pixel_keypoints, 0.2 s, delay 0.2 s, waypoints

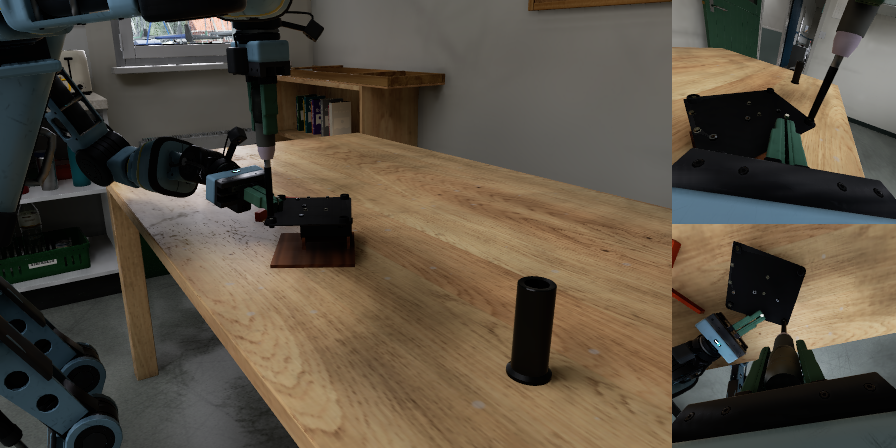R -109 -151 861, 3 95 32, 49 26 -83, 35. L -106 -33 966, 71 37 -59, -69 24 -68, 2. Base. Camera 356, -2 -95 -31

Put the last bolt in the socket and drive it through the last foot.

R422179490425305473430307506 L395422494433459496441456493 B500500500
